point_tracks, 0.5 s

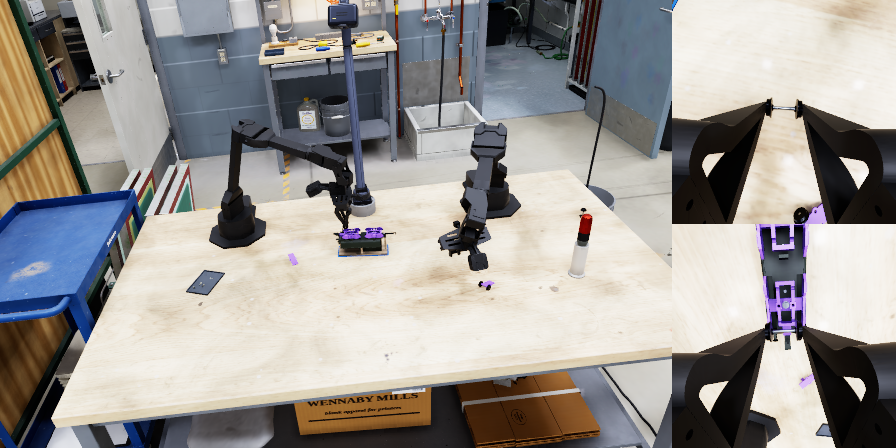R 28 -12 1708, 8 85 52, -6 52 -85, 32. L 370 83 1608, -5 45 89, 97 -20 16, 32. Camera 1003, -9 -85 -52
0: (340.8, 186.8, 1.646)
1: (344.0, 215.3, 1.730)
2: (343.2, 223.5, 1.686)
10: (465.9, 233.3, 1.501)
11: (462.9, 248.3, 1.612)
12: (447.2, 251.8, 1.604)

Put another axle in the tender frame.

0: (341.0, 191.2, 1.651)
1: (344.2, 219.6, 1.734)
2: (343.4, 227.4, 1.692)
10: (465.9, 233.3, 1.501)
11: (462.4, 248.4, 1.612)
12: (447.7, 251.7, 1.604)
